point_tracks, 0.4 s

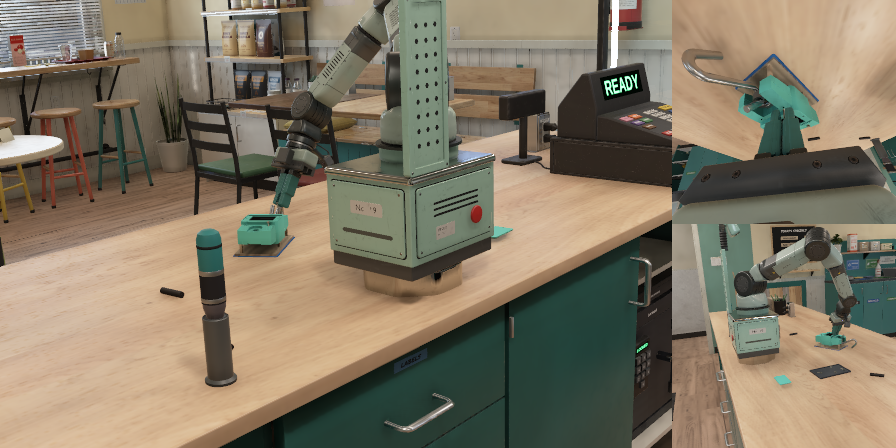R -124 -52 2005, -30 94 -15, 75 13 -65, 6. Camera 552, -5 -97 -26
0: (297.0, 151.4, 2.024)
1: (276.9, 199.4, 2.014)
2: (285.0, 200.8, 1.997)

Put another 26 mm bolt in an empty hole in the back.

0: (297.1, 152.9, 2.025)
1: (277.9, 201.1, 2.013)
2: (284.2, 202.1, 2.000)
